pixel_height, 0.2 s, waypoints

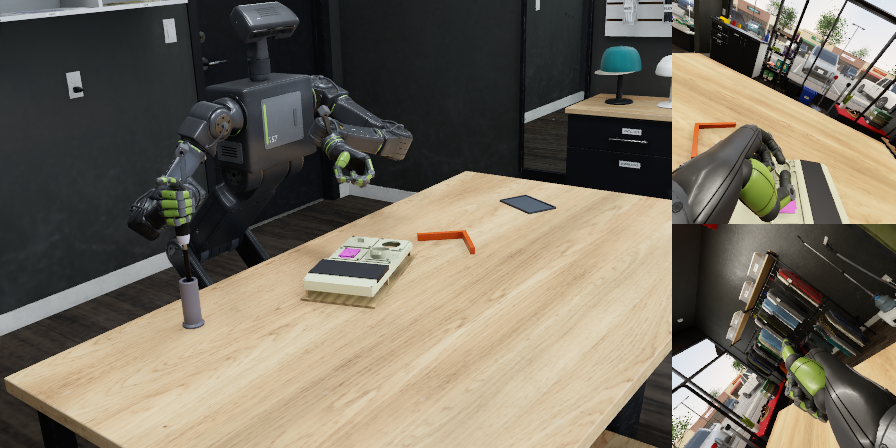R -307 437 1484, 69 -11 -71, -72 -10 -69, 0, tips 54 100 77, 22 32 65, 5 28 63, -11 26 61, -27 36 70. L 10 527 1842, -16 52 -84, -99 -4 16, 2, tips 18 -35 106, 18 -59 108, 6 -44 74, -10 -40 66, -21 -39 60. Base. Camera 731, -2 32 95, 100 6 0

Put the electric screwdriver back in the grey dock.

R195203284502500501500t500500500i500502497m500504495r500502496l500500498 L351183205500500500501t500499500i500500500m500500499r500500500l500500499 B500500500
